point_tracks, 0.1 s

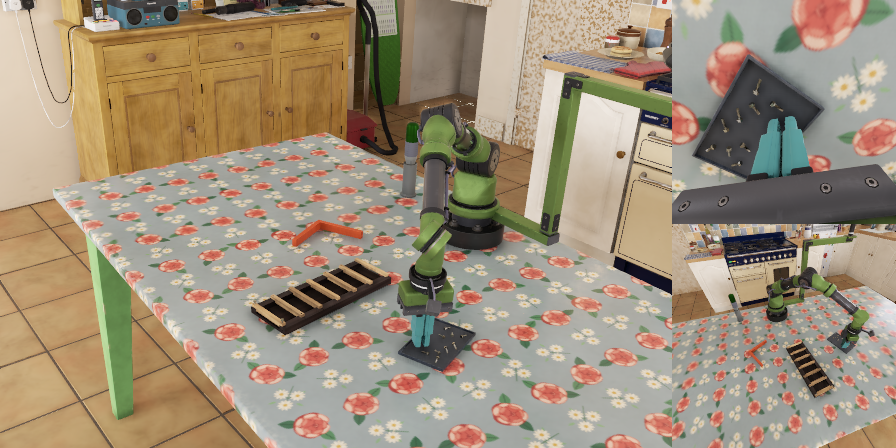R 165 221 1369, -3 88 47, -98 6 -19, 6. Camera 814, 2 -90 -43
0: (425.5, 285.0, 1.313)
1: (426.1, 336.1, 1.372)
2: (413.3, 337.4, 1.367)

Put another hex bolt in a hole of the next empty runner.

0: (425.0, 278.8, 1.308)
1: (420.7, 328.8, 1.371)
2: (411.4, 330.5, 1.364)
